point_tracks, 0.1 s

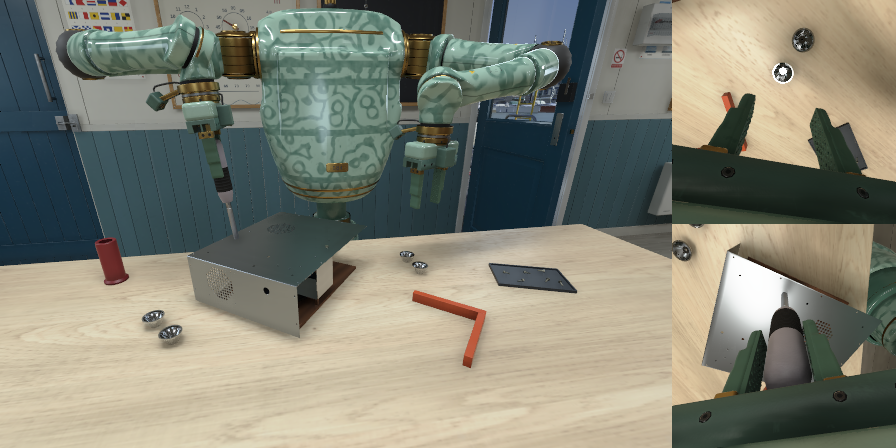R -226 -106 607, 11 92 37, -17 -35 92, 36. L 191 -52 668, -1 92 38, 81 -22 54, 54. Base. Camera 364, -1 -94 -35
0: (201.7, 102.1, 0.563)
1: (215.4, 171.1, 0.581)
2: (220.4, 165.7, 0.633)
10: (431.9, 141.0, 0.622)
11: (435.8, 195.8, 0.688)
12: (412.9, 201.9, 0.648)
base: (0.000, 0.000, 0.000)

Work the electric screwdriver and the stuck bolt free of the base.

hold
